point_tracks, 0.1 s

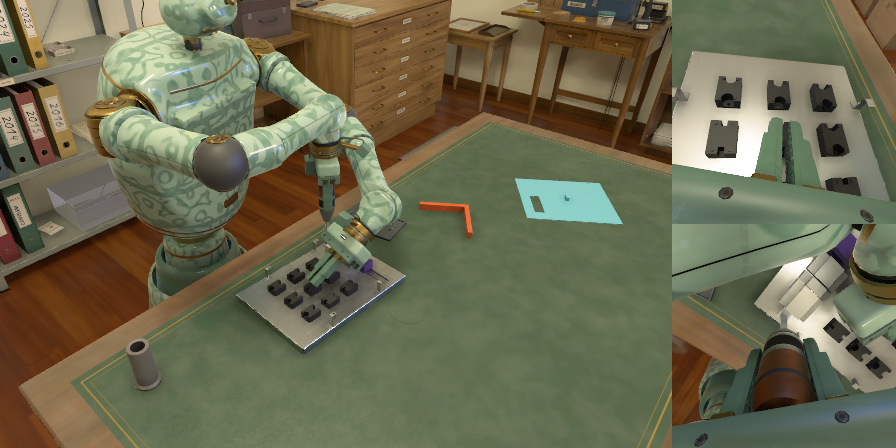R -22 -54 1186, 1 83 56, 14 56 -82, 38. L -45 118 1111, -68 73 -4, -55 -47 69, 6. Base. Camera 775, -1 -82 -57
0: (324.3, 152.5, 1.118)
1: (323.8, 193.2, 1.210)
2: (327.0, 206.3, 1.162)
10: (352.0, 236.9, 1.116)
11: (311.0, 274.4, 1.120)
12: (317.1, 280.9, 1.102)
base: (0.000, 0.000, 0.000)

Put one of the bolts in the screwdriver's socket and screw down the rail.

0: (324.5, 154.7, 1.120)
1: (324.3, 196.3, 1.207)
2: (326.9, 207.2, 1.168)
10: (352.3, 238.3, 1.117)
11: (311.4, 275.8, 1.123)
12: (318.1, 282.8, 1.104)
